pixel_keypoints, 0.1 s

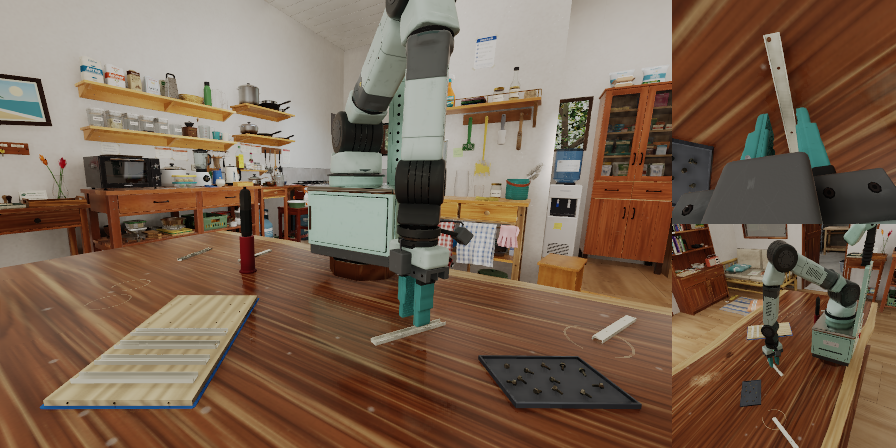R 134 153 516, -1 99 16, -45 -15 88, 26. Camera 270, 1 -99 -16

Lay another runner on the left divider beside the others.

R577545504583655503565637503
